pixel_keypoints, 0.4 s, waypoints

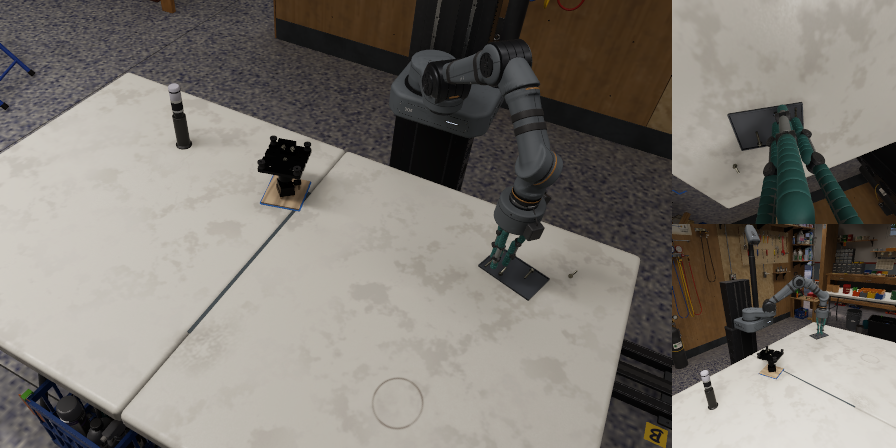R 391 85 1406, -7 69 72, -98 -18 7, 22. Base. Camera 1098, 4 -71 -71

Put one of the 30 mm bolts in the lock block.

R677513508672565507655562507
